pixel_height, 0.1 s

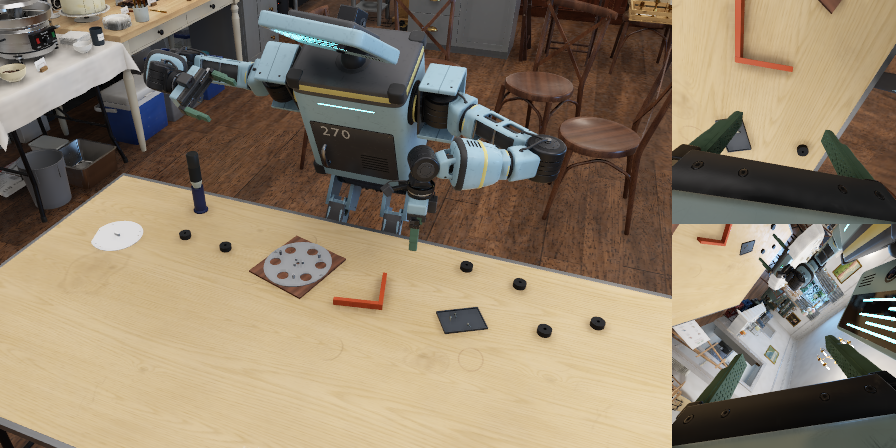R -304 620 1422, 83 9 -54, 51 -51 70, 110. L 208 918 1245, -1 100 -1, 23 1 97, 110. Base. Camera 1090, 0 58 81, 100 0 0

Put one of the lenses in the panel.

R227114425494482527500 L415232172 B500500500
